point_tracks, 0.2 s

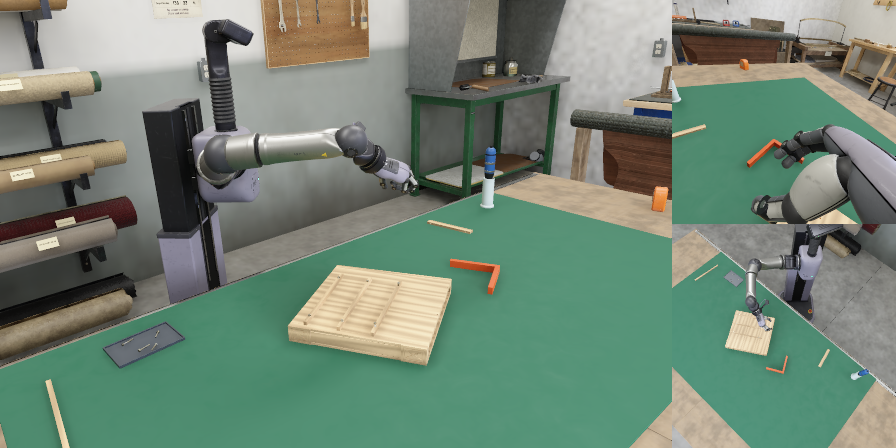R 145 -90 1259, 9 49 87, 98 10 -15, 42, tips 13 12 105, 20 67 106, 6 66 105, -9 34 55. Base. Camera 654, -4 -93 -37
0: (396.2, 155.2, 1.155)
1: (382.7, 184.3, 1.264)
2: (408.5, 186.5, 1.254)
3: (0.013, 0.012, 0.105)
4: (0.020, 0.067, 0.106)
5: (0.006, 0.066, 0.105)
6: (-0.009, 0.034, 0.055)
base: (0.000, 0.000, 0.000)

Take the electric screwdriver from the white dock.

0: (403.4, 153.9, 1.202)
1: (385.0, 171.0, 1.320)
2: (412.9, 172.7, 1.316)
3: (0.013, 0.006, 0.105)
4: (0.020, 0.073, 0.106)
5: (0.006, 0.073, 0.105)
